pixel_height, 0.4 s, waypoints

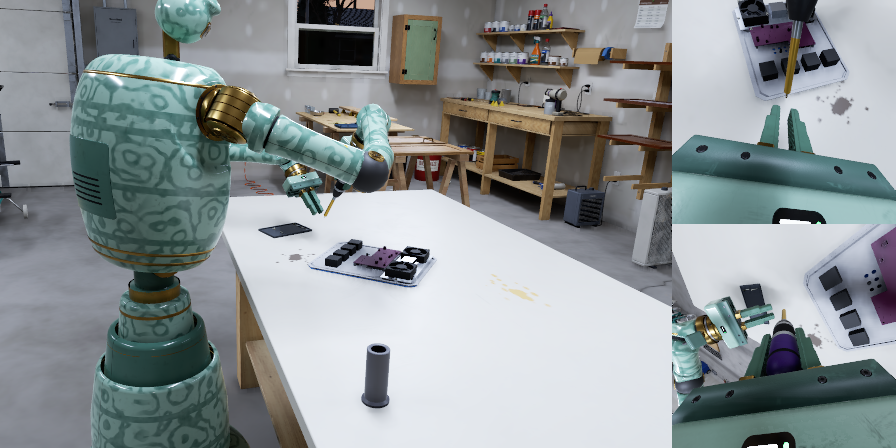R 33 344 1602, -35 86 36, 60 50 -62, 32. L -42 454 1683, 50 69 -52, -77 8 -63, 13. Base. Camera 557, 1 28 96, 100 -4 0

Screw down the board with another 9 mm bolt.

R345179221493499493468 L313208101542552479496 B500500500
